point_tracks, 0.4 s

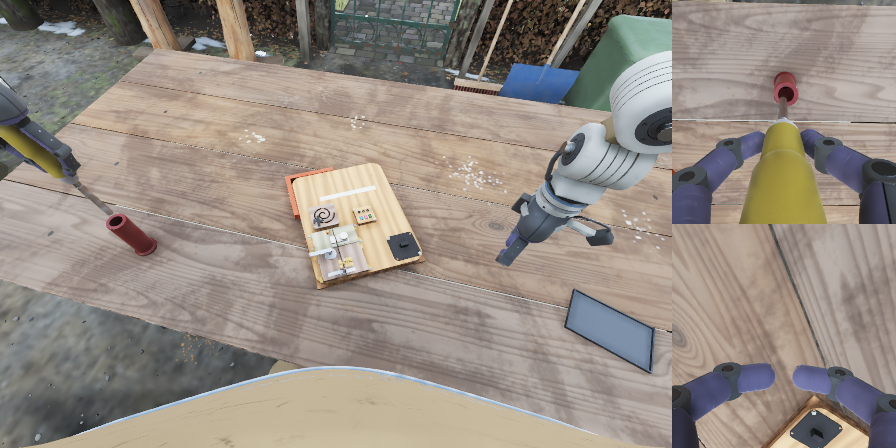R 319 49 533, 0 55 84, -64 64 -42, 11, tips 0 -14 130, 0 13 131. L -442 -90 445, -2 56 83, -98 -16 9, 22, tips 0 19 145, 0 -20 146. Base. Head 0 57. Camera 591, 0 -54 -84
0: (543.4, 212.2, 0.432)
1: (507.6, 243.6, 0.539)
2: (501.2, 254.9, 0.526)
3: (0.000, -0.014, 0.130)
4: (0.000, 0.013, 0.131)
10: (-25.4, 94.4, 0.345)
11: (42.2, 163.9, 0.447)
12: (65.9, 167.7, 0.443)
13: (0.000, 0.019, 0.145)
14: (0.000, -0.020, 0.146)
base: (0.000, 0.000, 0.000)
head: (-0.001, 0.994)

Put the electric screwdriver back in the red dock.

0: (543.5, 212.2, 0.432)
1: (507.6, 243.7, 0.539)
2: (501.2, 254.9, 0.526)
4: (0.000, 0.013, 0.130)
10: (-18.2, 103.5, 0.355)
11: (50.6, 170.1, 0.456)
12: (65.6, 172.6, 0.453)
13: (0.000, -0.011, 0.129)
14: (0.000, 0.023, 0.120)
